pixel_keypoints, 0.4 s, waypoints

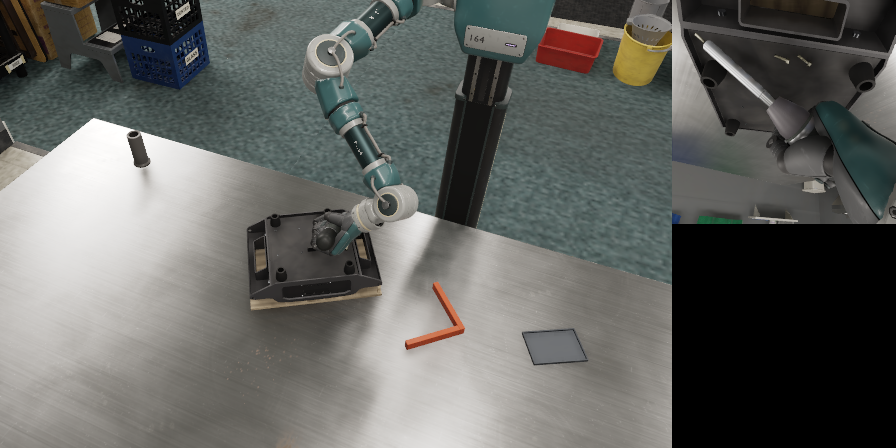R -66 4 1206, -94 -20 27, -3 86 51, 0, tips 37 65 101, 20 34 73, 6 33 73, -9 28 70, -21 27 69. Base. Camera 1010, 1 -70 -71

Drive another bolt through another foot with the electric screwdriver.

R520496478465476479465489478t497507495i503508480m500510483r498512481l499513479
